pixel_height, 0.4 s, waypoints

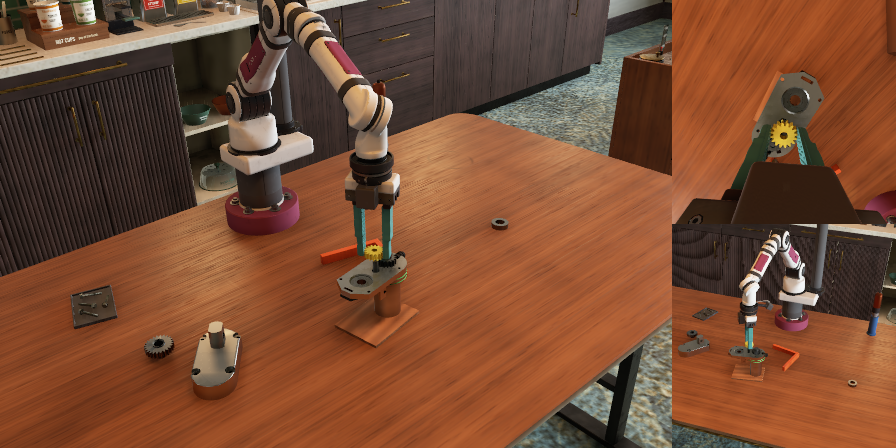R 33 587 958, 0 100 1, -95 0 33, 33. Camera 737, -3 49 87, 100 5 0

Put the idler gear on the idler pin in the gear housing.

R374250146500499500468
